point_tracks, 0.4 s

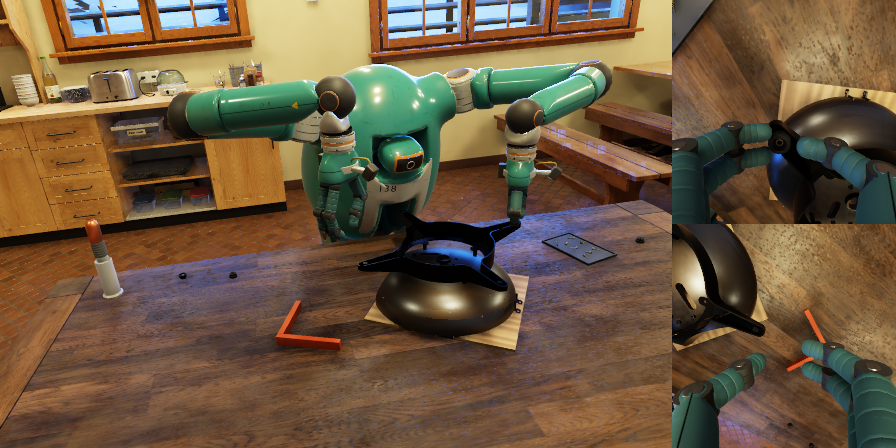R 16 3 900, 8 91 41, -66 35 -67, 33, tips 0 -26 145, 12 25 146, -12 25 146. L 400 -6 1080, 7 91 41, -36 41 -84, 21, tips 0 19 129, 12 -18 130, -12 -18 130. Base. Camera 614, -8 -91 -41
0: (338.7, 162.6, 0.851)
1: (352.5, 219.4, 0.917)
2: (334.0, 229.7, 0.882)
3: (0.000, -0.026, 0.145)
4: (0.012, 0.025, 0.146)
5: (-0.012, 0.025, 0.146)
10: (518.4, 168.9, 1.031)
11: (513.4, 223.8, 1.063)
12: (514.4, 216.5, 1.097)
13: (0.000, 0.019, 0.129)
14: (0.012, -0.018, 0.130)
15: (-0.012, -0.018, 0.130)
base: (0.000, 0.000, 0.000)

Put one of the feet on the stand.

0: (338.7, 162.6, 0.851)
1: (352.6, 219.4, 0.917)
2: (334.0, 229.7, 0.882)
4: (0.012, 0.024, 0.146)
5: (-0.012, 0.024, 0.146)
10: (518.5, 168.0, 1.030)
11: (513.5, 223.4, 1.060)
12: (514.5, 215.3, 1.098)
13: (0.000, 0.022, 0.129)
14: (0.012, -0.021, 0.130)
15: (-0.012, -0.020, 0.130)
